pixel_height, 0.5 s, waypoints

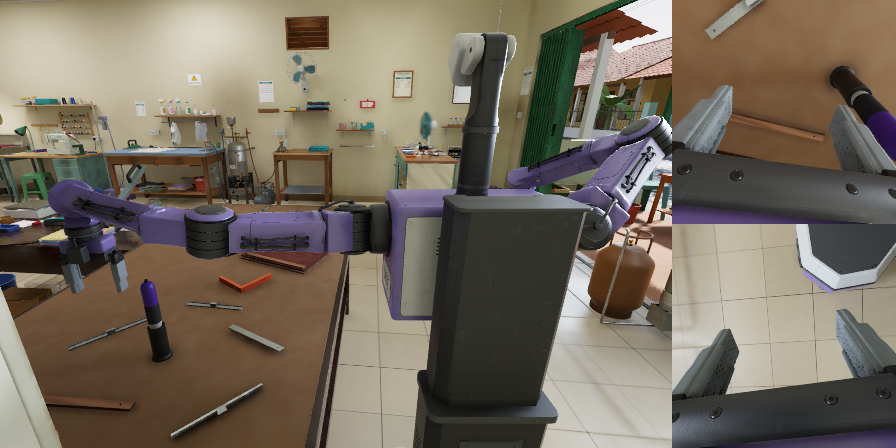R 613 408 974, 0 90 -43, -100 0 1, 94. L -562 387 682, 1 100 -1, 100 -1 3, 94. Base. Camera 581, 0 33 95, 100 0 0

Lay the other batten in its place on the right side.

R532244176501503500500 L105281194501504501501 B380503466
